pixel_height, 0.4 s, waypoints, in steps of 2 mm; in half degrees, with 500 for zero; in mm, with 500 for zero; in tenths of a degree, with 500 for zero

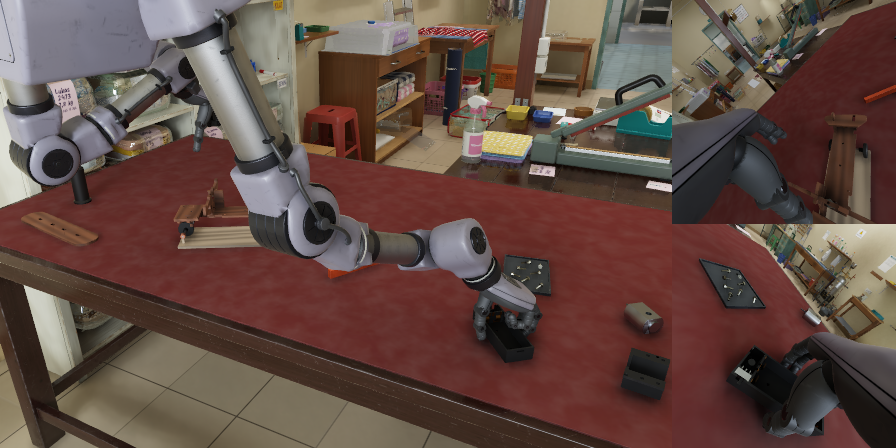R 295 615 845, 0 100 0, 98 0 20, 61, tips 15 9 124, 24 85 125, 5 85 125, -11 40 66, -27 38 59. L -279 391 1279, -1 100 0, -66 0 -75, 96, tips 15 10 124, 25 -101 126, 5 -103 125, -11 -40 66, -27 -38 59. Base. Camera 1391, 0 43 90, 100 1 0

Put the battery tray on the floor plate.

R501330388500500500471t500512499i499490500m500490500r500500500l500500500 Lt500500500i500499500m500500500r500500500l500500499 B500500500
